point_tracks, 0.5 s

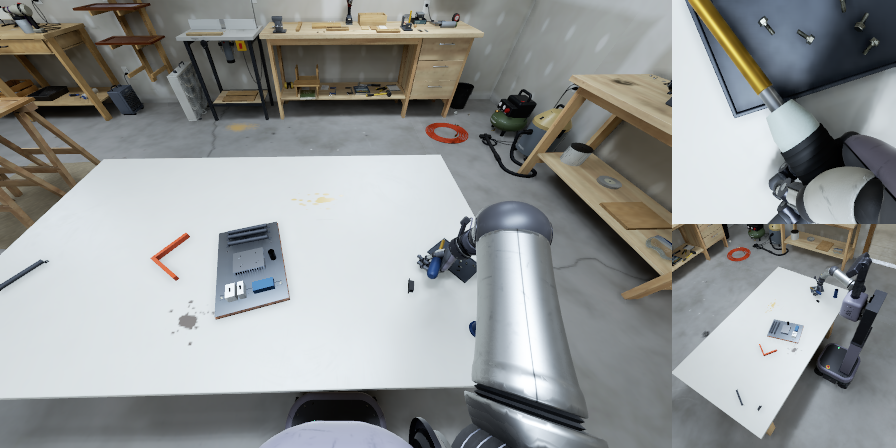R 275 106 747, -80 -2 59, 30 85 43, 0, tips 14 56 98, 18 60 105, 4 32 102, -10 45 101. Base. Head 0 50. Camera 1438, 0 -65 -76
0: (462.0, 260.1, 0.676)
1: (419.6, 253.3, 0.743)
2: (420.5, 258.2, 0.751)
3: (0.014, 0.056, 0.098)
4: (0.018, 0.060, 0.105)
5: (0.004, 0.032, 0.102)
6: (-0.010, 0.045, 0.101)
base: (0.000, 0.000, 0.000)
head: (-0.001, 0.866)

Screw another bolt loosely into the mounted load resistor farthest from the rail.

0: (462.7, 259.2, 0.677)
1: (420.3, 252.7, 0.744)
2: (421.2, 257.6, 0.753)
3: (0.017, 0.069, 0.089)
4: (0.017, 0.053, 0.103)
5: (0.004, 0.028, 0.099)
6: (-0.010, 0.046, 0.101)
